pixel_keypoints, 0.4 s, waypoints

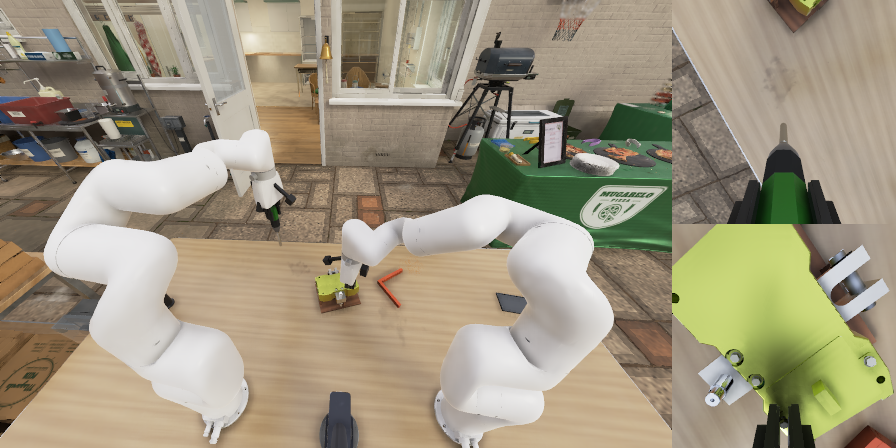R 56 215 826, 0 75 66, 40 -60 69, 5. L -229 -46 813, -1 74 67, -46 59 -66, 32. Camera 816, 0 -75 -66

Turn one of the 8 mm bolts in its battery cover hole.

R515554499512591494516580503 L430437498433484504440475495
